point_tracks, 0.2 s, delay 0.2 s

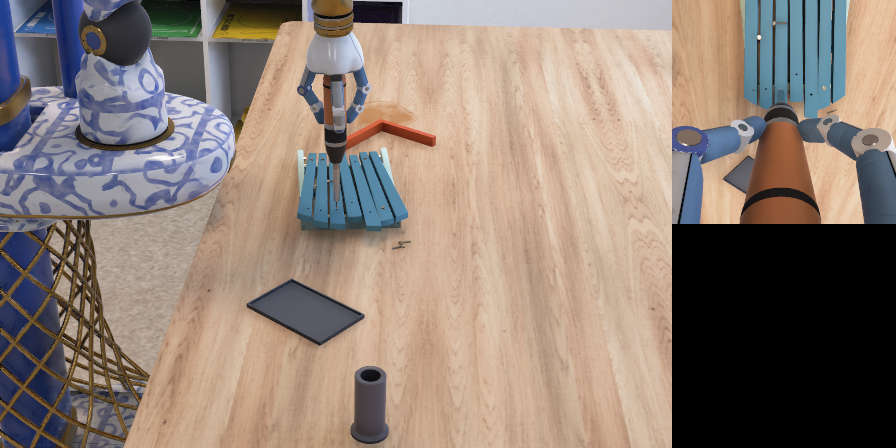R 1 -165 1764, 3 85 53, 89 22 -40, 29, tips 0 -25 145, 18 11 144, -17 13 144. Base. Camera 903, 0 -88 -48
0: (333.5, 47.2, 1.700)
1: (322.2, 115.4, 1.774)
2: (349.7, 121.0, 1.754)
3: (0.000, -0.025, 0.145)
4: (0.018, 0.011, 0.144)
5: (-0.017, 0.013, 0.144)
base: (0.000, 0.000, 0.000)

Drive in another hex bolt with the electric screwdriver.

0: (333.4, 46.4, 1.700)
1: (326.2, 115.4, 1.770)
2: (345.4, 119.3, 1.756)
3: (-0.001, -0.004, 0.135)
4: (-0.001, -0.001, 0.132)
5: (0.005, -0.004, 0.128)
